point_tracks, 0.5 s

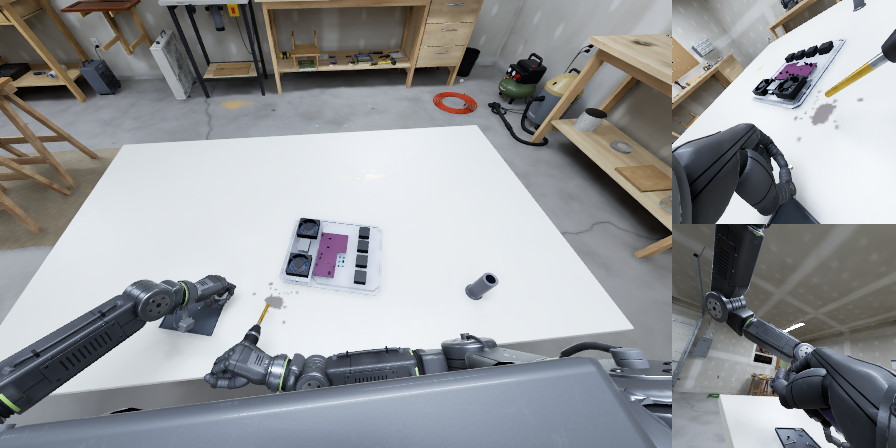R -242 297 472, -88 40 27, -47 -82 -31, 0, tips 30 55 85, 17 32 57, 5 30 59, -7 24 57, -18 23 57. L -299 209 657, 7 66 75, -55 65 -52, 0, tips 15 -34 89, 16 -45 91, 6 -37 55, -9 -35 49, -18 -34 45. Base. Head -6 54. Camera 1453, 0 -59 -81
0: (260.2, 359.3, 0.439)
1: (215.1, 377.4, 0.475)
2: (208.7, 371.0, 0.468)
3: (0.030, 0.055, 0.085)
4: (0.017, 0.032, 0.057)
5: (0.005, 0.030, 0.059)
6: (-0.007, 0.024, 0.057)
7: (-0.018, 0.023, 0.057)
10: (205.0, 278.1, 0.567)
11: (222.9, 302.5, 0.652)
12: (228.7, 296.6, 0.662)
13: (0.015, -0.034, 0.089)
14: (0.016, -0.045, 0.091)
15: (0.006, -0.037, 0.055)
16: (-0.009, -0.035, 0.049)
17: (-0.018, -0.034, 0.045)
base: (0.000, 0.000, 0.000)
head: (-0.104, 0.942)

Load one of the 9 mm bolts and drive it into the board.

0: (263.9, 379.0, 0.446)
1: (233.0, 399.9, 0.497)
2: (224.1, 398.4, 0.487)
3: (0.029, 0.058, 0.084)
4: (0.016, 0.038, 0.046)
5: (0.005, 0.038, 0.042)
6: (-0.009, 0.035, 0.043)
7: (-0.019, 0.034, 0.038)
10: (221.7, 270.5, 0.592)
11: (236.6, 300.7, 0.662)
12: (243.6, 296.9, 0.669)
13: (0.015, -0.035, 0.089)
14: (0.016, -0.043, 0.090)
16: (-0.008, -0.035, 0.049)
head: (-0.104, 0.943)
